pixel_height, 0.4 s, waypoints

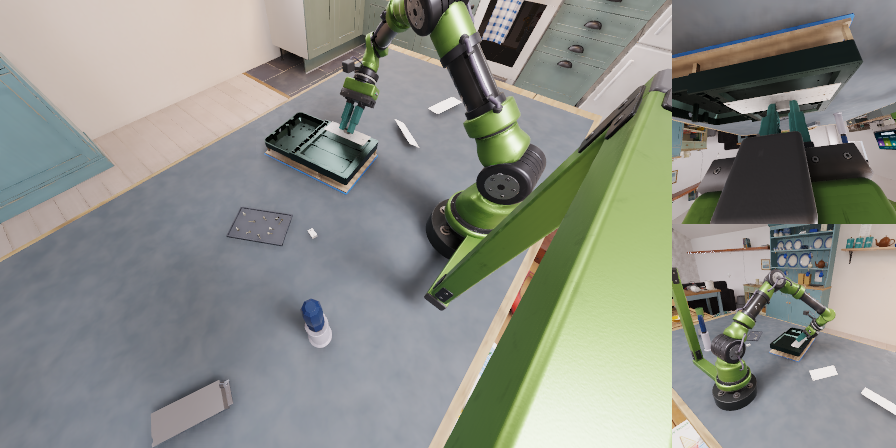R 34 441 631, -35 76 -54, 84 0 -55, 17. Camera 533, 0 84 55, 100 0 0

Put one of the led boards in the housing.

R345129084501499500483
